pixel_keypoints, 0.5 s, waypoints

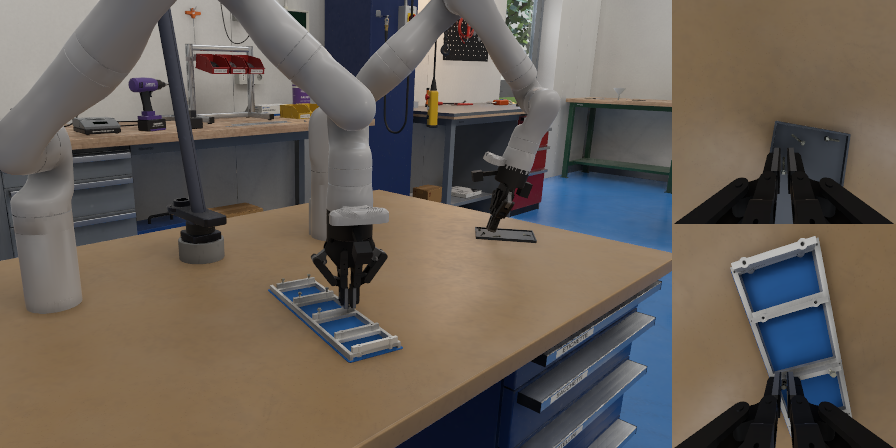R 22 116 942, 0 96 28, -98 6 -20, 6. L 401 -6 1421, -28 92 26, 4 -26 96, 7. Camera 408, 1 -96 -26

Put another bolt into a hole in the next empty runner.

R509500502514604494504601507 L673429500654492503657498497
